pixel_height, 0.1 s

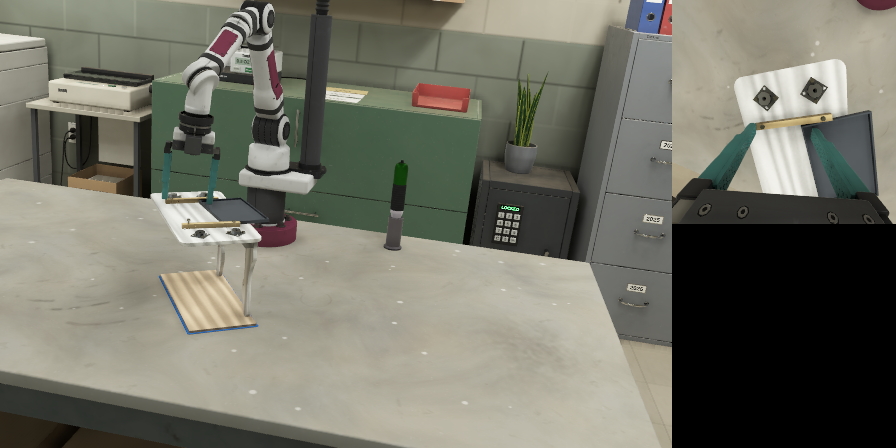R -269 459 1468, -8 100 -1, 99 8 15, 80. Camera 669, 3 32 95, 100 -9 0

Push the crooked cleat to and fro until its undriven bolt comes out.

R187194212500500500500
